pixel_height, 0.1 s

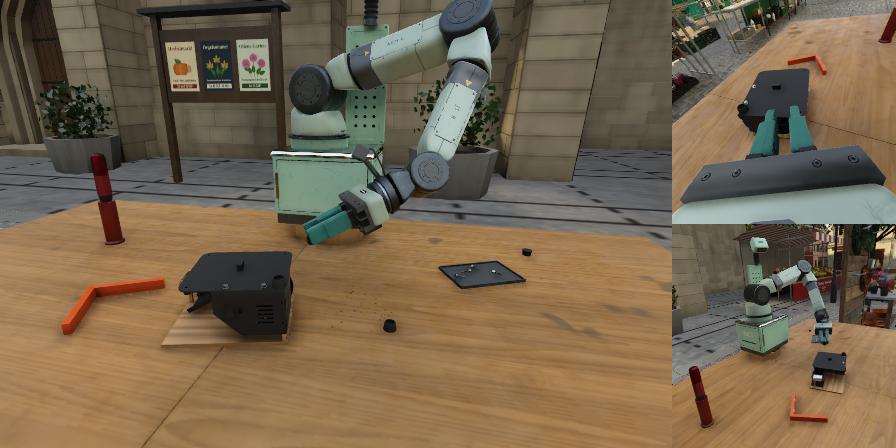R -38 212 583, -88 39 -27, -29 0 96, 19. Camera 353, 0 32 95, 100 0 0

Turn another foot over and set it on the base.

R300231138494499519481
